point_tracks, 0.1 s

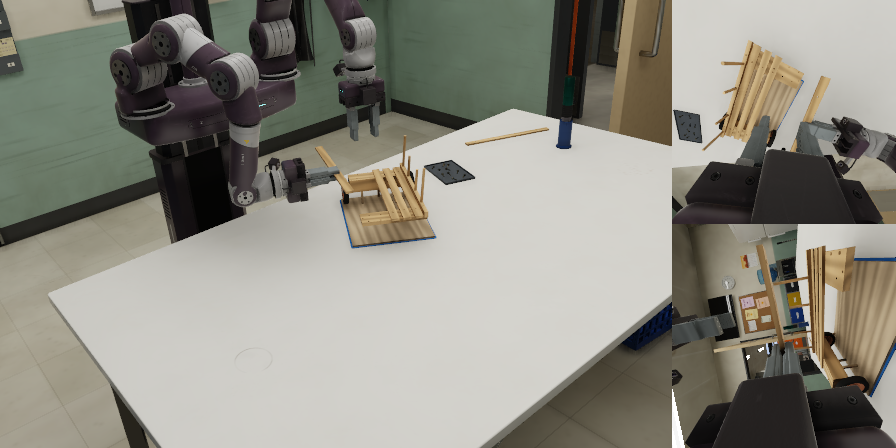R -5 -122 1561, 96 -19 19, 8 88 47, 5. L 66 -212 1489, 8 88 46, -93 23 -28, 40. Base. Camera 794, -8 -88 -47
0: (284.7, 181.4, 1.538)
1: (332.5, 167.9, 1.555)
2: (333.4, 177.3, 1.567)
10: (360.0, 80.5, 1.433)
11: (351.4, 134.0, 1.480)
12: (375.1, 129.0, 1.497)
base: (0.000, 0.000, 0.000)

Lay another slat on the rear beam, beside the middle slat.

0: (300.3, 188.4, 1.570)
1: (348.0, 176.9, 1.578)
2: (348.7, 185.9, 1.589)
10: (360.1, 80.5, 1.433)
11: (351.3, 134.0, 1.480)
12: (375.1, 129.0, 1.497)
